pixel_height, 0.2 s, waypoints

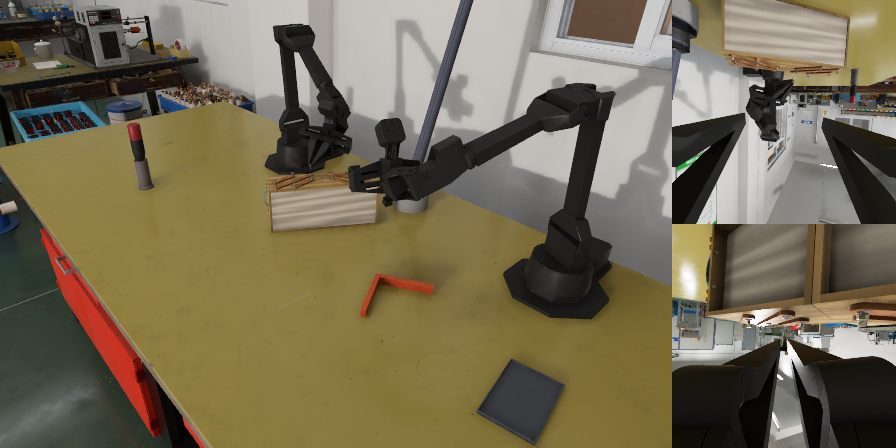R -60 504 1192, -39 37 -84, 92 11 -38, 6. L 66 426 955, -39 28 88, -91 -2 -41, 66. Camera 664, 0 50 86, 100 -1 0

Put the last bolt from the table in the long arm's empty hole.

R310162159500501500497 L364171238
